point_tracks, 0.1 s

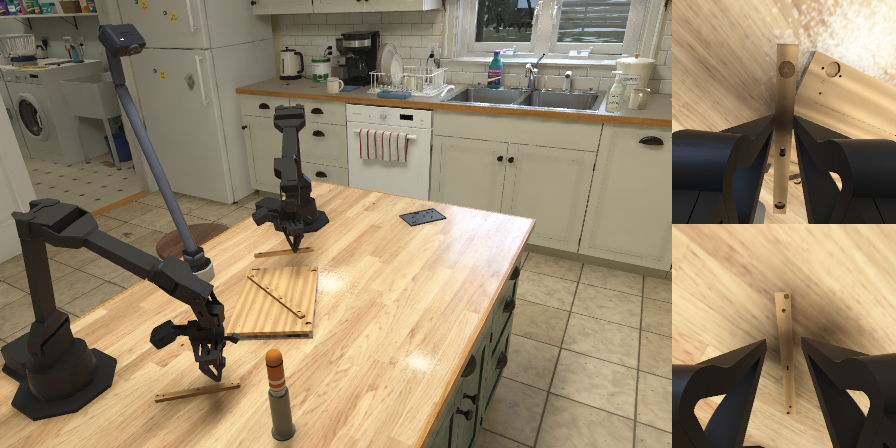R -260 322 1047, 3 89 45, 19 43 -88, 32. L -129 73 1461, 2 90 44, 30 41 -86, 14. Camera 784, -5 -90 -44
0: (207.1, 327.3, 0.994)
1: (215.9, 363.0, 1.070)
2: (215.1, 379.8, 1.025)
10: (290.2, 211.2, 1.408)
11: (293.8, 249.8, 1.446)
12: (291.2, 244.6, 1.476)

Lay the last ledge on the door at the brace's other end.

0: (207.0, 327.3, 0.994)
1: (215.9, 363.1, 1.070)
2: (215.2, 379.8, 1.025)
10: (286.4, 216.4, 1.399)
11: (288.8, 254.7, 1.439)
12: (288.7, 249.7, 1.466)
